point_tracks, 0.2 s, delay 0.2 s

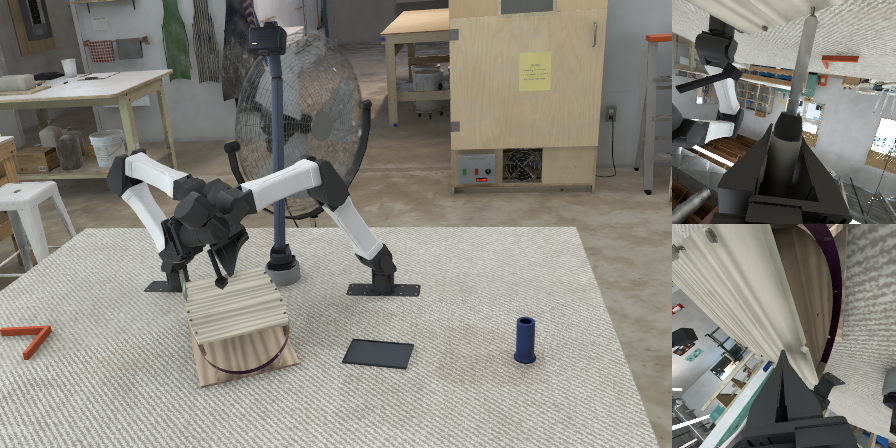R -274 124 1696, 57 78 -25, -3 33 94, 0. L -389 75 1567, -78 11 62, -55 35 -76, 29. Camera 852, -8 -92 -37
0: (204.1, 234.5, 1.726)
1: (227.9, 270.3, 1.686)
2: (228.8, 272.3, 1.705)
10: (204.3, 250.1, 1.493)
11: (163.3, 258.6, 1.548)
12: (178.6, 250.5, 1.586)

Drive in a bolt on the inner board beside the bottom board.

0: (204.2, 234.4, 1.726)
1: (227.9, 270.3, 1.686)
2: (228.8, 272.3, 1.705)
10: (204.0, 250.7, 1.495)
11: (164.7, 258.7, 1.554)
12: (176.9, 252.1, 1.584)
